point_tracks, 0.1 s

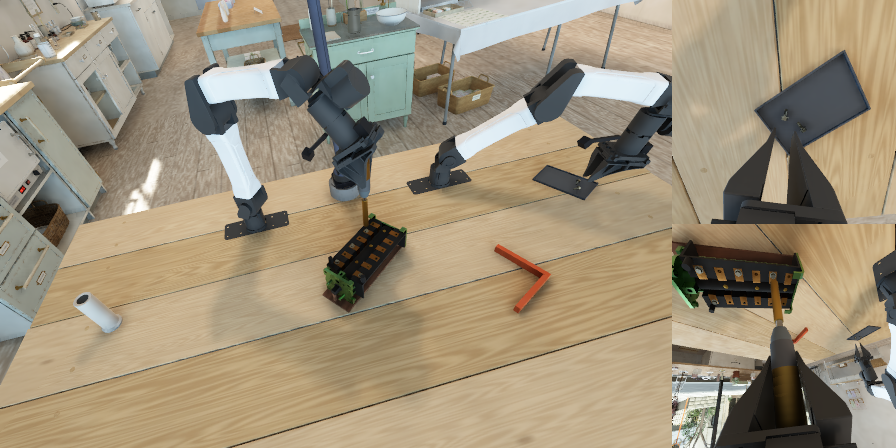R 61 -98 720, 65 66 36, 35 -69 64, 30. L 720 -137 919, -3 70 71, 5 -71 70, 21. Camera 682, -11 -70 -70
0: (326.5, 138.0, 0.676)
1: (358.9, 185.7, 0.704)
2: (365.5, 172.3, 0.735)
10: (615.2, 137.4, 0.834)
11: (584.5, 170.5, 0.934)
12: (591.7, 179.4, 0.905)

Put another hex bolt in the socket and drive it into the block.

0: (326.5, 138.0, 0.676)
1: (359.2, 185.1, 0.706)
2: (365.1, 173.0, 0.734)
10: (615.2, 137.5, 0.834)
11: (584.4, 170.6, 0.934)
12: (591.6, 179.5, 0.905)
